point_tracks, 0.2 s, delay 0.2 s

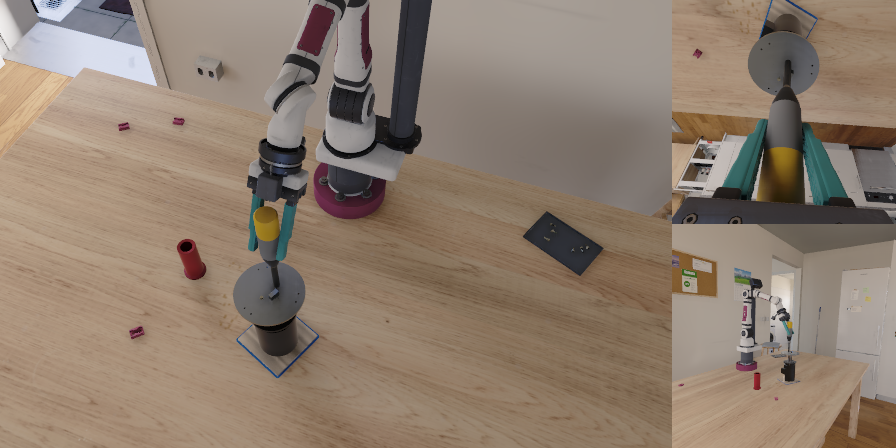R -108 37 939, -18 88 44, 93 30 -21, 37. Camera 1118, -1 -58 -82
0: (277.2, 176.8, 0.886)
1: (250.4, 240.7, 0.945)
2: (283.3, 251.9, 0.933)

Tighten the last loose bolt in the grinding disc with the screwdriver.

0: (276.2, 170.7, 0.875)
1: (252.0, 236.8, 0.933)
2: (279.7, 246.0, 0.923)
